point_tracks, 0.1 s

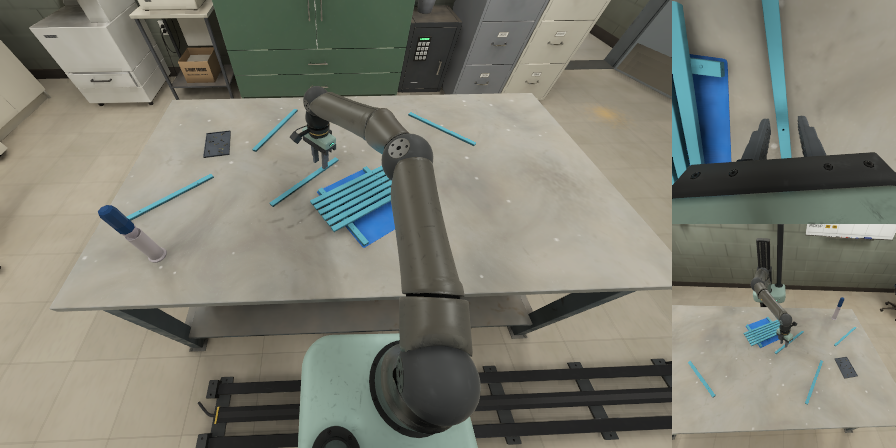R -55 -219 922, -1 57 82, -72 -57 39, 34. Base. Camera 670, 0 -57 -82
0: (317.8, 131.7, 0.824)
1: (324.8, 164.6, 0.911)
2: (314.1, 157.2, 0.933)
base: (0.000, 0.000, 0.000)

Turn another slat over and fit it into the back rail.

0: (318.0, 134.3, 0.830)
1: (325.2, 166.8, 0.917)
2: (314.5, 159.5, 0.939)
